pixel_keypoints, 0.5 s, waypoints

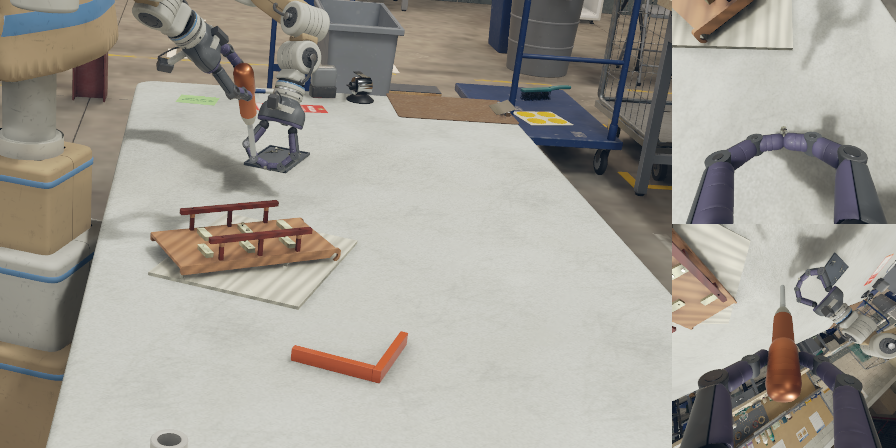R -158 -240 1889, 50 44 74, -15 -80 58, 29, tips 0 -24 145, 0 22 146. L -137 -103 2149, -27 96 -9, -95 -25 21, 0, tips 0 7 128, 0 -7 129. Base. Camera 739, 9 -93 -36

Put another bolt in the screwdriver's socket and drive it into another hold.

R371264535414321539412299532t500524490i500467485 L444343520423415500433420502t500494496i500511493 B500500500
